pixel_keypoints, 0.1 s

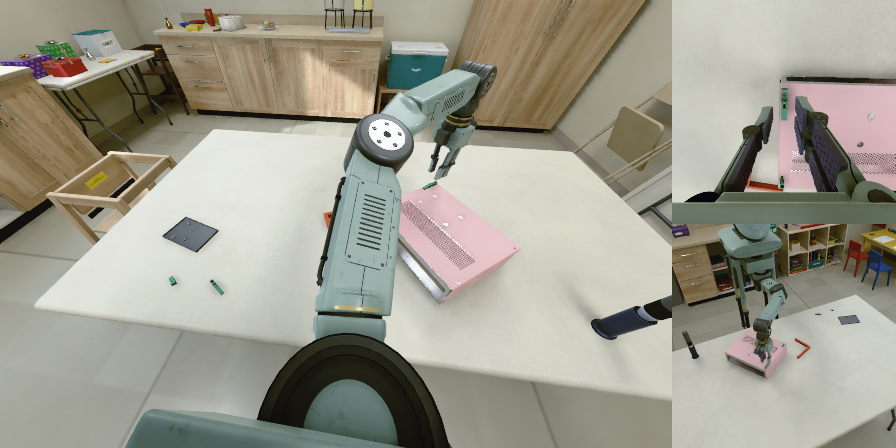R 318 -171 703, 0 66 75, 49 66 -57, 27. Base. Camera 578, 0 -66 -75

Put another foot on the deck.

R614362498594411498605422498 B500500500
